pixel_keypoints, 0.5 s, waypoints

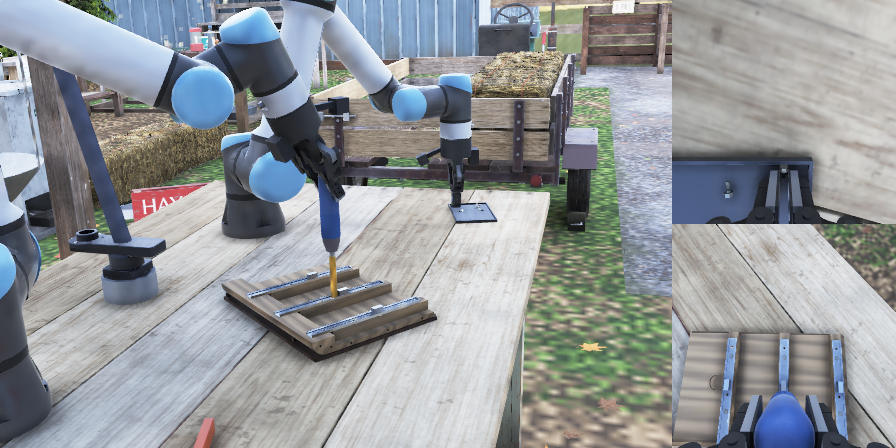R -14 -64 1197, 40 77 50, 57 21 -79, 31. L 297 -68 1838, 5 95 30, 2 -30 95, 6. Camera 524, -5 -95 -30

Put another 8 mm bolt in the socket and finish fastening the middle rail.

R459351501487442491494446512 L618389500618459498618461502
